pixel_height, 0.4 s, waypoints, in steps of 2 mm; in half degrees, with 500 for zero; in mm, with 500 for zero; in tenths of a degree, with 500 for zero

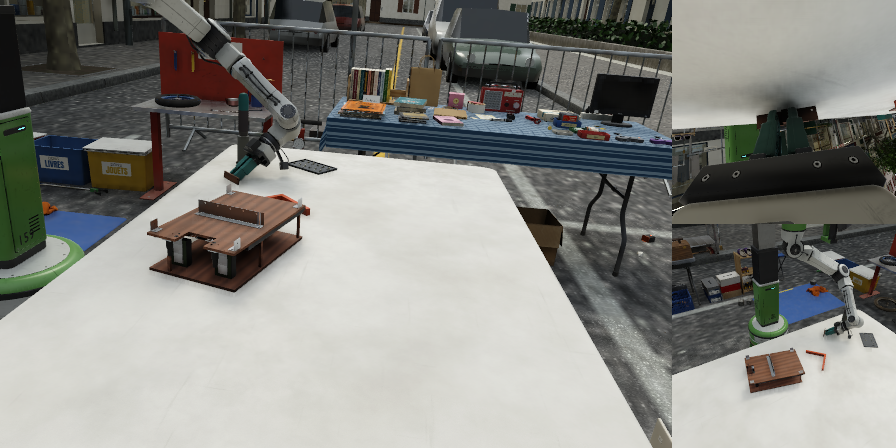R -266 487 1614, -63 61 -48, 60 0 -80, 14. Base. Camera 1266, 2 36 93, 100 -7 0

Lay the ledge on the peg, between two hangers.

R236174389500500500486 B500500500
